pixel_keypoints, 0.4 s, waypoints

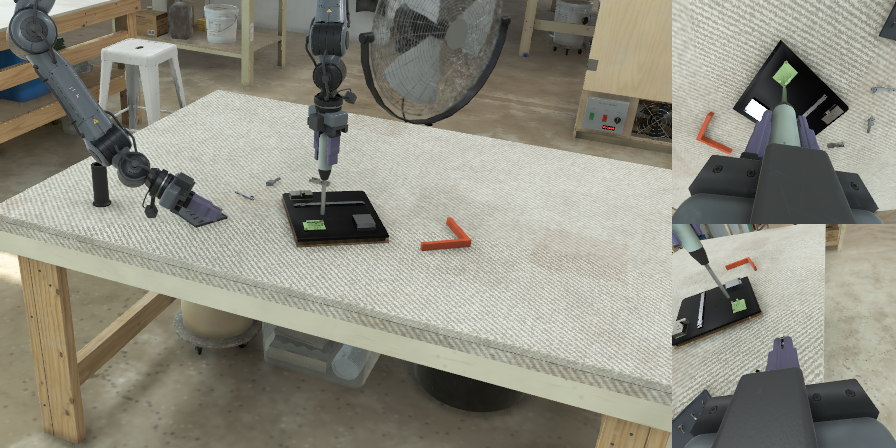R -282 -24 1780, 86 48 17, -7 45 -89, 2. L -24 -164 1872, -5 89 45, -66 -37 66, 35. Base. Camera 1663, 6 -89 -45

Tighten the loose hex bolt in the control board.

R333446500380481498378485502 L490337503486405497491408509
